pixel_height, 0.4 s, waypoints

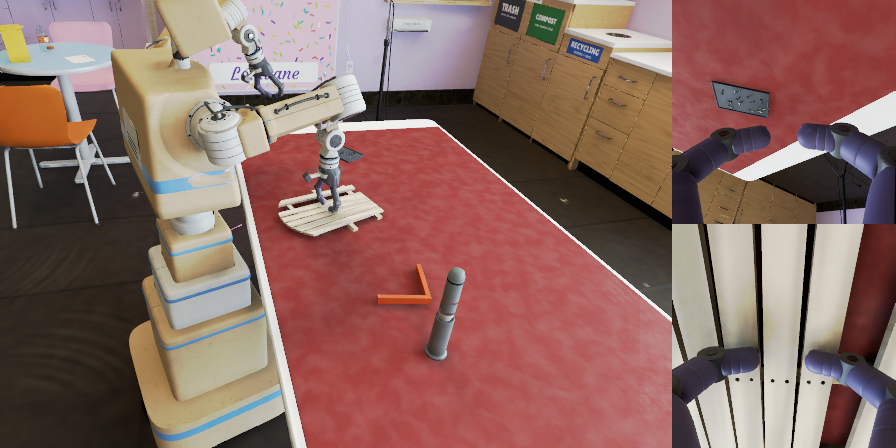R 16 742 1198, 0 100 -3, -53 2 85, 30, tips 0 -25 131, 0 22 131. L -187 519 1556, 36 91 21, -81 20 55, 18, tips 0 17 130, 0 -17 131. Base. Camera 758, 3 56 83, 100 -6 0

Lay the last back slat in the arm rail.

R326196053500500500508t500497500i500505499 L273097239500500500501i500499500 B500500500
